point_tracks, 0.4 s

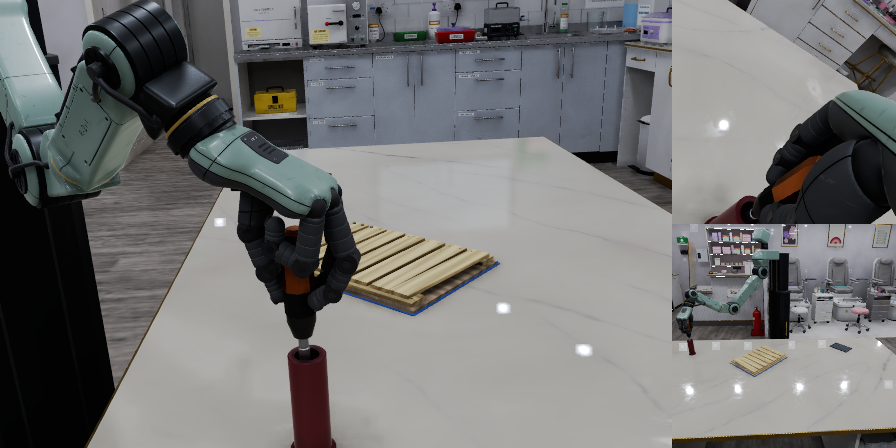R -35 61 644, 7 95 32, 97 1 -25, 19, tips 20 37 148, 30 72 149, 8 77 149, -14 51 67. Base. Camera 445, -5 -95 -32
0: (286.9, 165.0, 0.605)
1: (279.3, 285.3, 0.649)
2: (317.6, 286.8, 0.639)
3: (0.020, 0.037, 0.148)
4: (0.030, 0.072, 0.149)
5: (0.008, 0.077, 0.149)
6: (-0.014, 0.051, 0.067)
base: (0.000, 0.000, 0.000)

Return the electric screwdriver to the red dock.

0: (287.6, 171.6, 0.609)
1: (287.2, 291.2, 0.650)
2: (310.8, 292.1, 0.644)
3: (0.023, 0.075, 0.132)
4: (0.028, 0.058, 0.144)
5: (0.007, 0.055, 0.138)
